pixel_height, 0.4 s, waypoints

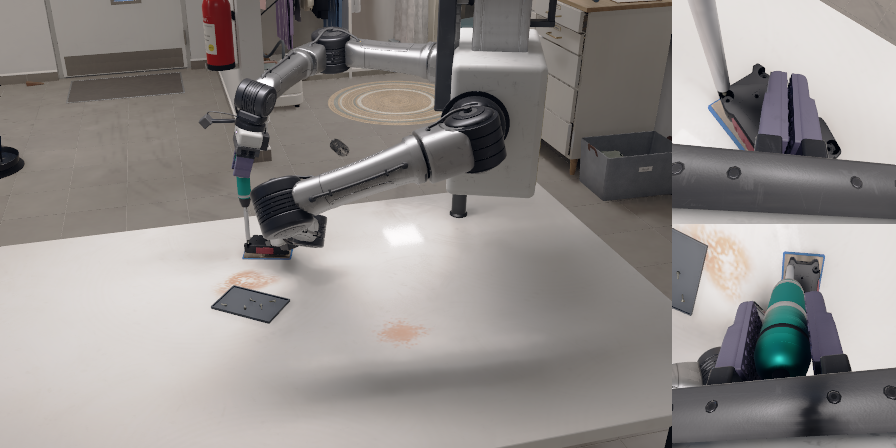R -234 711 1647, -26 96 -6, -20 1 98, 32. L -185 880 1663, -64 33 70, 74 0 68, 1. Base. Camera 948, -1 46 89, 100 2 0

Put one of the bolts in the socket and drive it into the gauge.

R242171225500500500468 L267229065499500499504 B500500500
